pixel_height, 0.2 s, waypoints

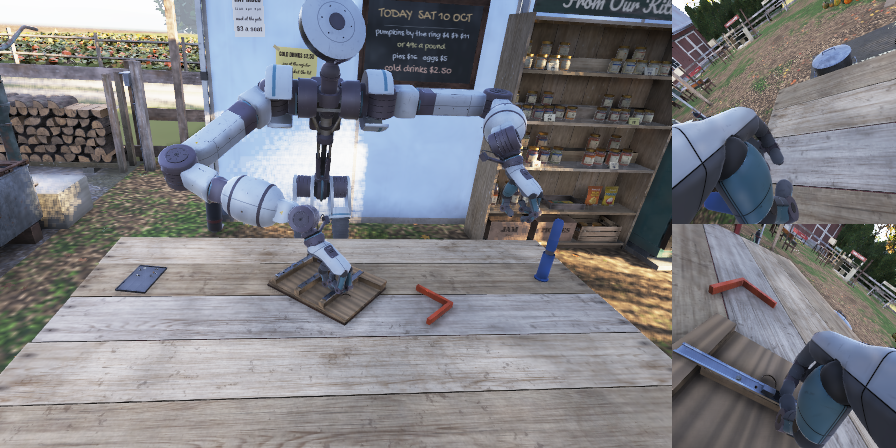R 34 714 1011, 0 100 1, 77 0 -64, 0, tips 24 49 133, 28 63 134, 8 55 78. L 606 496 1145, 0 100 0, -57 0 82, 13, tips 24 -35 134, 26 -82 136, 8 -55 93. Base. Camera 750, 2 43 90, 100 -5 0

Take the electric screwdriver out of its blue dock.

R334289044t501507497i501494496m500499500 L516218254500500500501t500501500i500500500m500500500 B500500500
